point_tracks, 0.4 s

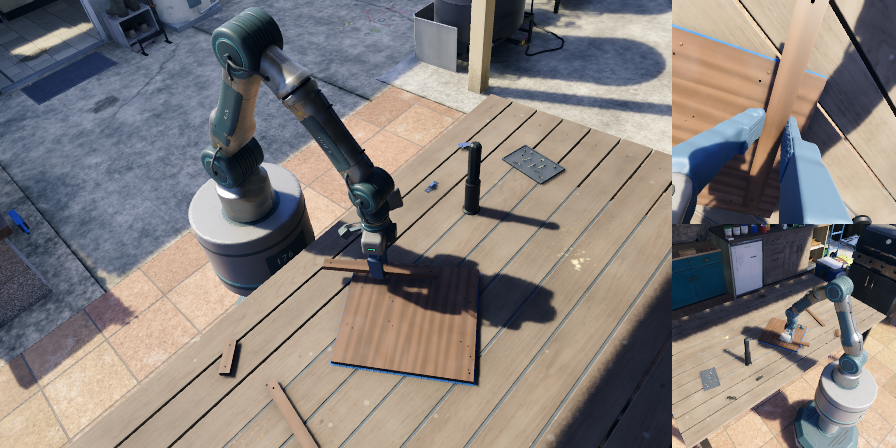R 109 96 1211, 14 67 73, 22 -74 64, 24. Base. Camera 1770, -15 -68 -72
0: (375.5, 229.7, 1.124)
1: (378.1, 269.5, 1.197)
2: (381.0, 255.2, 1.225)
base: (0.000, 0.000, 0.000)

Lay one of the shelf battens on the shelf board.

0: (378.1, 231.0, 1.120)
1: (381.3, 266.9, 1.201)
2: (382.6, 260.4, 1.214)
